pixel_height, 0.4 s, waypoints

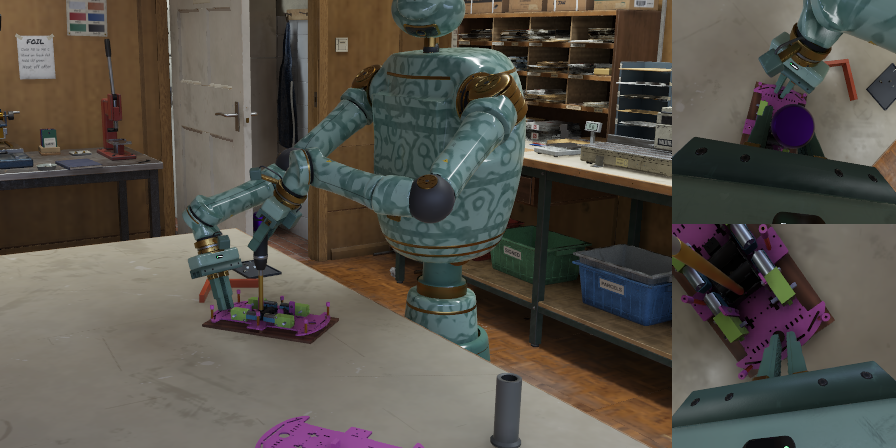R -245 596 1756, 26 93 -27, -72 0 -69, 10. L -166 444 1727, -52 83 21, 36 -2 93, 31. Base. Camera 626, 0 23 97, 100 -1 0

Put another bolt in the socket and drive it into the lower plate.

R225304028499500500501 L257242182499500500490 B500500500
